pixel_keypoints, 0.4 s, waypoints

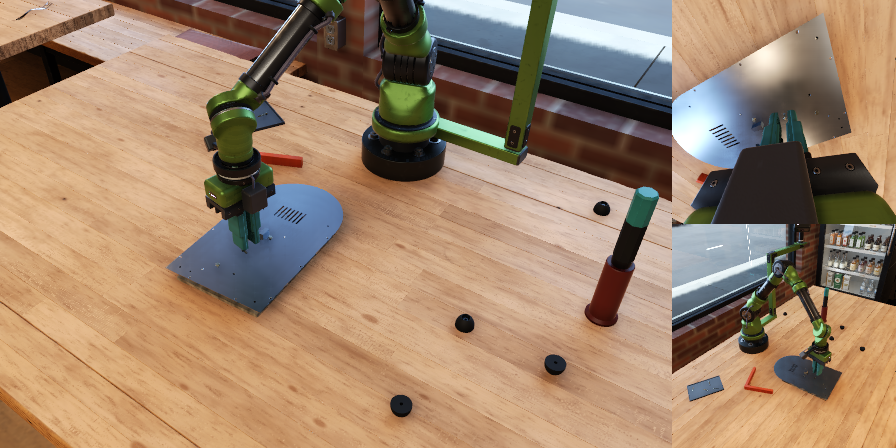R -143 21 1009, 0 77 63, -72 44 -53, 12. Camera 720, 0 -77 -63

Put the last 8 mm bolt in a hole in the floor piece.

R394431526
